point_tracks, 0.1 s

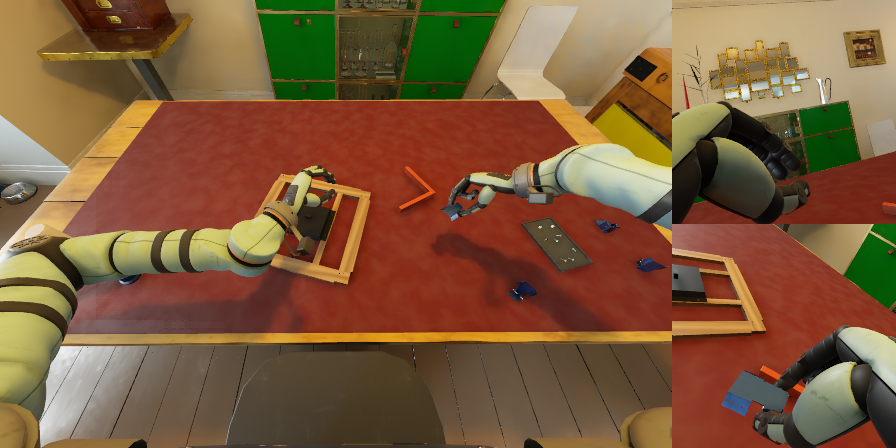R 274 -37 506, -35 66 66, -48 -73 48, 9, tips 13 24 104, 13 54 105, 5 38 53. L -11 -77 472, 70 -12 71, 6 99 11, 10, tips 14 -30 102, 18 -52 104, 3 -55 104. Base. Head 0 46. Camera 539, 0 -55 -84
0: (501.0, 161.8, 0.426)
1: (461.3, 211.2, 0.499)
2: (451.7, 202.1, 0.513)
3: (0.013, 0.024, 0.104)
4: (0.013, 0.054, 0.105)
5: (0.005, 0.038, 0.053)
10: (280.2, 186.5, 0.387)
11: (330.3, 193.7, 0.473)
12: (329.5, 179.1, 0.470)
13: (0.014, -0.030, 0.102)
14: (0.018, -0.052, 0.104)
15: (0.003, -0.055, 0.104)
base: (0.000, 0.000, 0.000)
head: (-0.002, 0.802)

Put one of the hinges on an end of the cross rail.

0: (485.6, 157.5, 0.419)
1: (444.9, 209.1, 0.480)
2: (438.0, 203.1, 0.491)
3: (0.014, 0.036, 0.101)
4: (0.015, 0.042, 0.101)
5: (0.005, 0.037, 0.053)
10: (295.1, 205.8, 0.376)
11: (345.9, 202.4, 0.456)
12: (346.2, 191.2, 0.449)
13: (0.014, -0.034, 0.101)
14: (0.018, -0.048, 0.103)
15: (0.003, -0.052, 0.104)
base: (0.000, 0.000, 0.001)
head: (-0.004, 0.802)
